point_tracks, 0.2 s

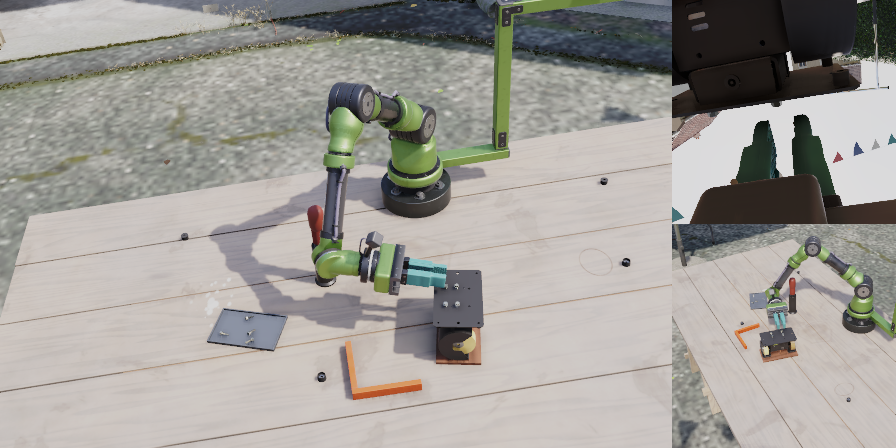R 201 100 1530, 98 13 -11, 17 -65 74, 16. Camera 1210, -11 -76 -64
0: (377.5, 266.0, 1.544)
1: (438.0, 281.2, 1.517)
2: (439.5, 268.2, 1.544)

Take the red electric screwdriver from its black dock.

0: (374.9, 252.4, 1.528)
1: (435.9, 268.6, 1.505)
2: (437.1, 256.1, 1.533)
